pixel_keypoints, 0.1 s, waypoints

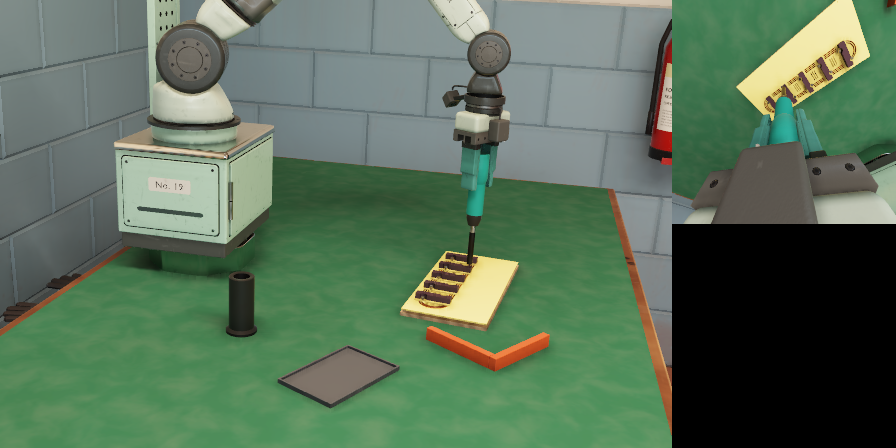R 249 -76 1467, -4 95 30, -73 18 -66, 34. Camera 552, 4 -95 -31

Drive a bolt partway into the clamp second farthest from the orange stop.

R641331508639430500632432516
